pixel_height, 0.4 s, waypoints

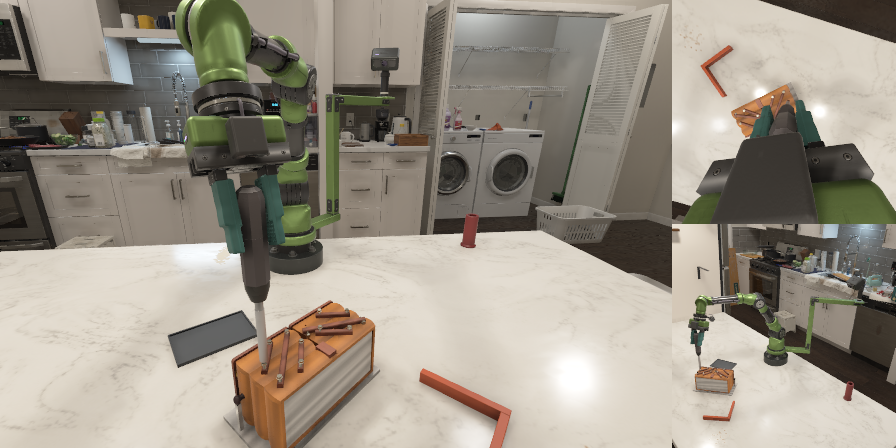R -85 127 320, 19 94 -29, -84 0 -54, 33. Camera 417, 0 33 94, 100 0 0

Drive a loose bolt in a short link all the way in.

R255242285500500500490
